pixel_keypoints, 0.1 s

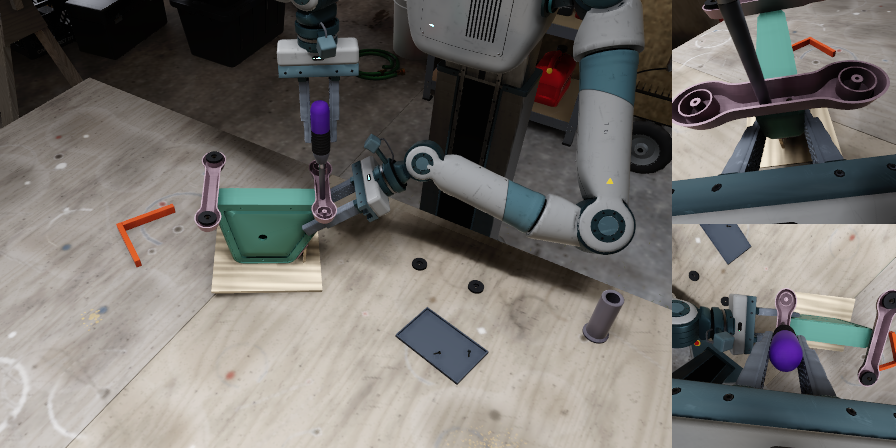R -27 -159 1082, 1 78 63, -100 4 -3, 33. L -53 -11 1236, -85 42 32, -7 -70 71, 46. Base. Camera 976, 0 -72 -70

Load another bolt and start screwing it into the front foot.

R476272501493364500469367501 L524452501472476497474505503 B500500500
